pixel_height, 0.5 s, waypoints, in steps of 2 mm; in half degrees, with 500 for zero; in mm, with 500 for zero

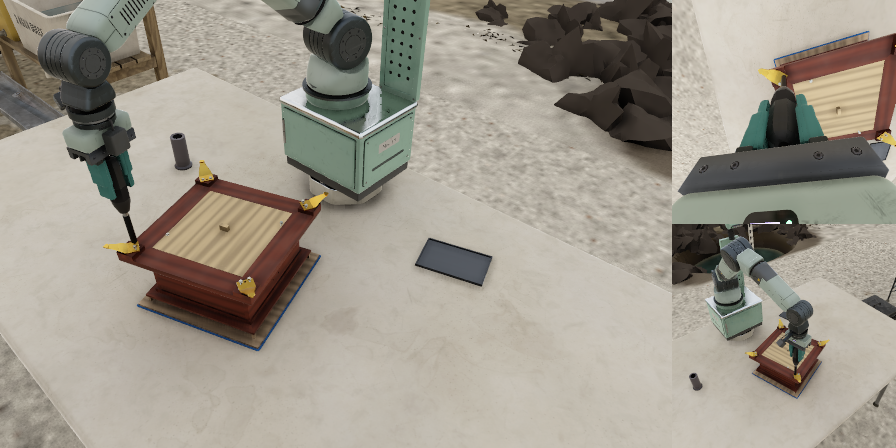R -374 535 742, 0 100 0, 47 0 88, 32. Camera 1583, 0 64 77, 100 0 0

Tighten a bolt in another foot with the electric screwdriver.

R116186521500500500468
